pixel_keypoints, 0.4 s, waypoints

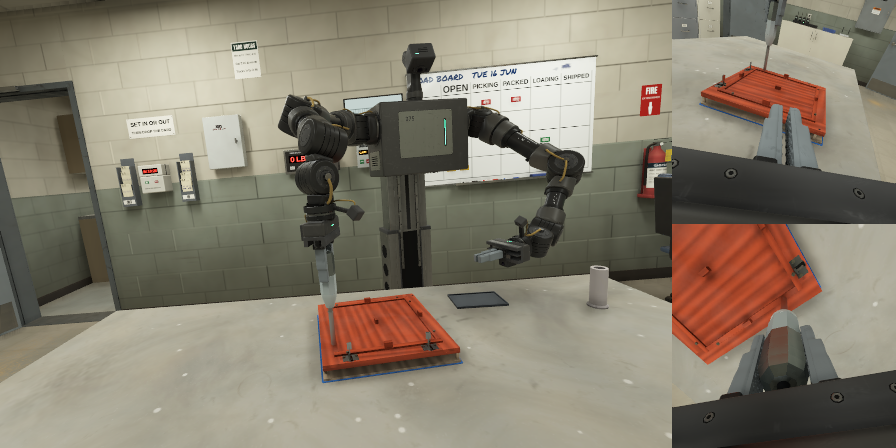R -20 108 690, 10 98 16, -27 18 -95, 34. L 408 96 888, -94 20 -28, -30 -13 94, 6. Base. Camera 428, -9 -98 -16

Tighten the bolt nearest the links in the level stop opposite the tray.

R484494501493569494487579507 L675535500638548504647552495 B500500500
